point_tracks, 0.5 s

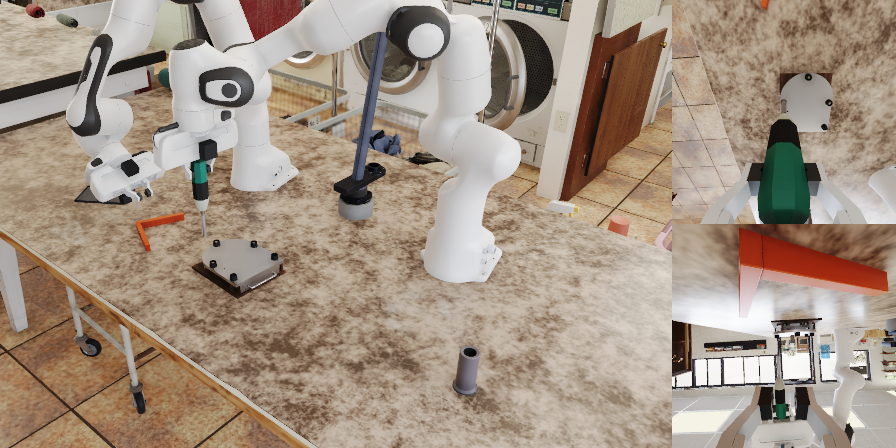R -510 -79 1729, 67 70 -26, 67 -41 61, 18. L -306 -120 1461, -3 86 52, 69 -35 63, 33. Camera 924, 2 -86 -51
0: (115.4, 162.4, 1.760)
1: (135.7, 196.0, 1.717)
2: (147.9, 190.4, 1.740)
10: (193.7, 118.6, 1.399)
11: (207.7, 165.6, 1.478)
12: (188.0, 172.7, 1.445)

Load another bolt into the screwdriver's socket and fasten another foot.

0: (104.3, 147.7, 1.793)
1: (119.2, 188.9, 1.784)
2: (132.6, 183.2, 1.807)
10: (221.0, 145.1, 1.356)
11: (228.0, 194.5, 1.424)
12: (220.6, 197.5, 1.412)
